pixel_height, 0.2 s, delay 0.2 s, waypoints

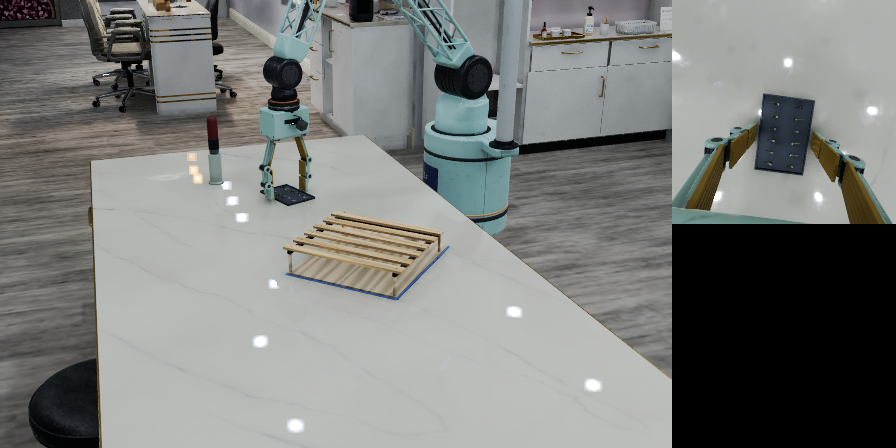R -154 763 2160, 0 100 0, -79 0 -61, 107. Base. Camera 786, 0 38 93, 100 1 0

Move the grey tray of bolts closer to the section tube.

R286189019500500500500 B500500500
